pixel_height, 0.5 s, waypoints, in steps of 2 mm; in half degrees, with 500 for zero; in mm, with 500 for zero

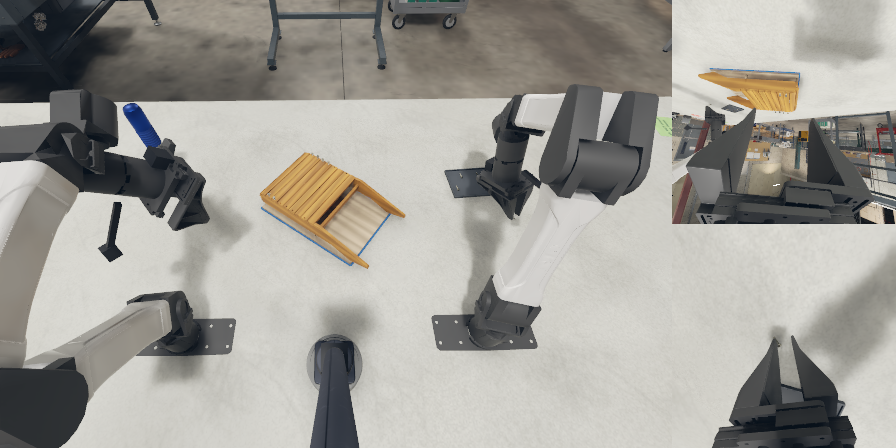R 429 598 422, 22 95 -20, -88 10 -47, 20. L -263 452 332, 47 75 46, -67 -3 74, 70. Camera 1392, 0 84 55, 100 0 0

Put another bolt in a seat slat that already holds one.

R512209392486458500500 L192206470500500500500
